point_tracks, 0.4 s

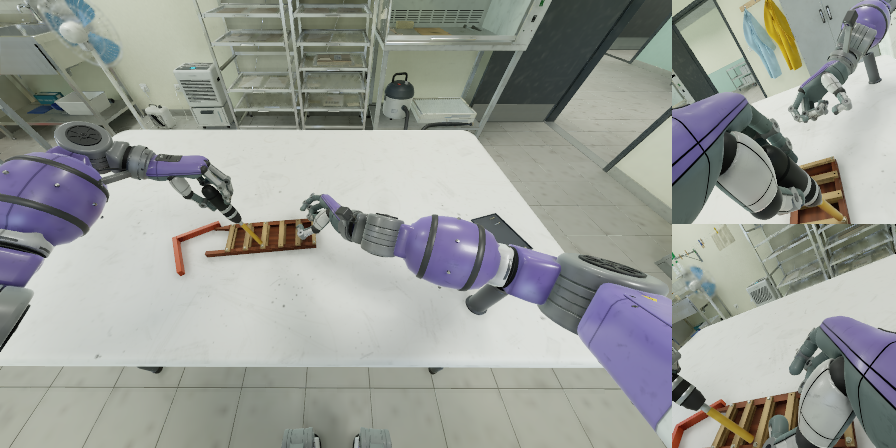R -92 -11 540, -88 30 38, 2 -77 64, 29, tips 16 17 107, 16 78 107, 6 43 74, -10 40 66. L -264 -53 511, 40 63 67, -87 49 6, 22, tips 15 -25 125, 24 -62 125, 6 -61 126, -10 -43 56. Base. Head 0 50. Camera 1308, 0 -64 -77
0: (341.1, 201.8, 0.495)
1: (295.7, 226.2, 0.525)
2: (298.3, 211.0, 0.556)
3: (0.016, 0.017, 0.107)
4: (0.016, 0.078, 0.107)
5: (0.006, 0.043, 0.074)
6: (-0.010, 0.040, 0.066)
10: (172.5, 156.3, 0.430)
11: (211.3, 204.4, 0.512)
12: (226.8, 195.3, 0.509)
13: (0.015, -0.025, 0.125)
14: (0.024, -0.062, 0.125)
15: (0.006, -0.061, 0.126)
16: (-0.010, -0.043, 0.056)
base: (0.000, 0.000, 0.000)
head: (0.000, 0.873)

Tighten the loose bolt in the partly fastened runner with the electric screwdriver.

0: (341.2, 201.8, 0.494)
1: (295.7, 226.2, 0.525)
2: (298.3, 211.0, 0.556)
3: (0.016, 0.016, 0.107)
4: (0.016, 0.077, 0.108)
5: (0.006, 0.044, 0.074)
10: (172.8, 157.5, 0.431)
11: (214.4, 203.7, 0.512)
12: (224.3, 197.8, 0.510)
13: (0.016, -0.047, 0.118)
14: (0.022, -0.053, 0.122)
15: (0.005, -0.050, 0.121)
